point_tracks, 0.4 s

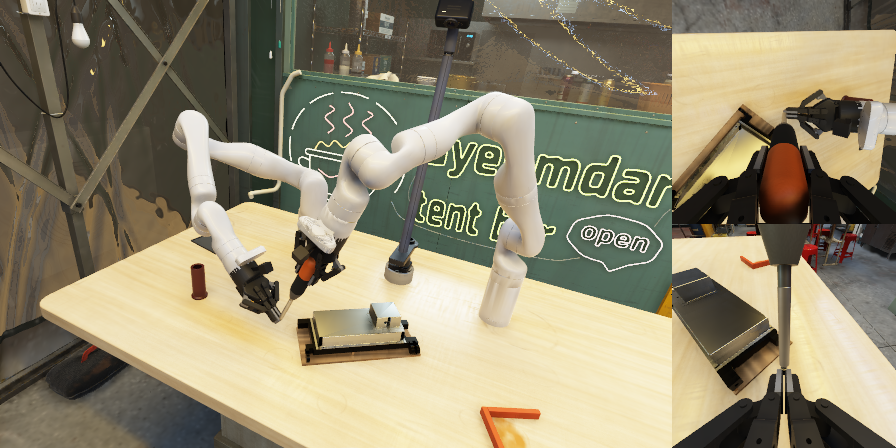R -160 230 991, 59 79 -15, -58 29 -76, 2. L -63 107 870, -41 71 58, -71 -65 29, 35. Camera 1484, 8 -91 -42
0: (246.6, 274.7, 1.009)
1: (275.6, 310.5, 1.000)
2: (269.7, 314.4, 0.983)
10: (328.3, 233.5, 0.801)
11: (299.0, 262.0, 0.878)
12: (315.5, 278.5, 0.862)

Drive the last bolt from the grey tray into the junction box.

0: (246.6, 274.6, 1.009)
1: (275.4, 310.6, 0.999)
2: (269.9, 314.3, 0.984)
10: (327.6, 234.9, 0.802)
11: (299.7, 264.5, 0.878)
12: (313.4, 278.2, 0.865)
